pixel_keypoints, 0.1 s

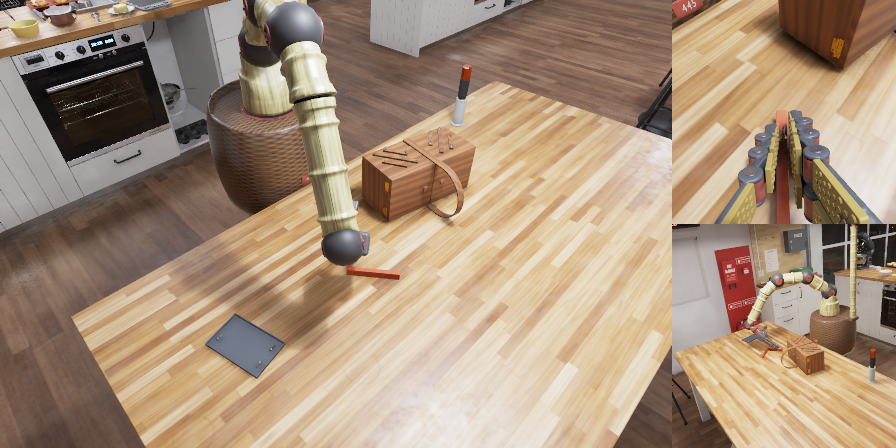R 47 41 1125, 12 0 99, 99 8 -12, 10. Base. Camera 1587, -2 -74 -67

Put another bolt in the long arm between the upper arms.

R512542504511523501523525501
